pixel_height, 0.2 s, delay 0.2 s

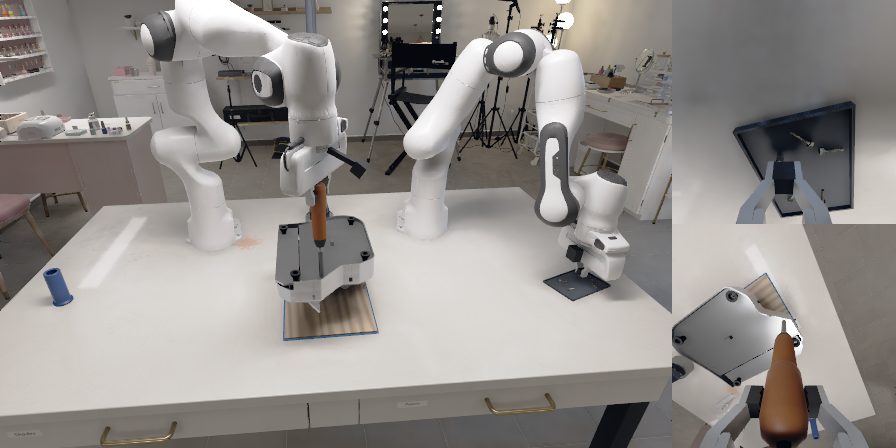R -42 328 743, 2 100 0, -44 0 -90, 35. L 678 669 956, 0 100 0, 17 0 -99, 0. Camera 695, -1 47 88, 100 2 0

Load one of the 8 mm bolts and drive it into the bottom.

R316193368500500500490 L578266039500500500519
